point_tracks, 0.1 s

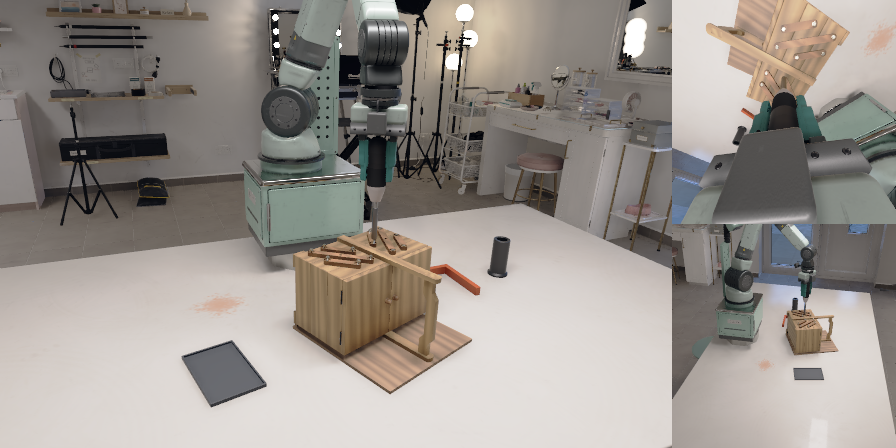R 74 -92 921, -2 94 35, -98 -8 17, 35. Camera 549, 2 -94 -35
0: (378.9, 105.3, 0.879)
1: (391.0, 173.4, 0.916)
2: (360.9, 171.5, 0.926)

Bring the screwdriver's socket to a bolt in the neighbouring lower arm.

0: (379.0, 104.5, 0.880)
1: (381.5, 172.0, 0.920)
2: (370.5, 171.3, 0.924)
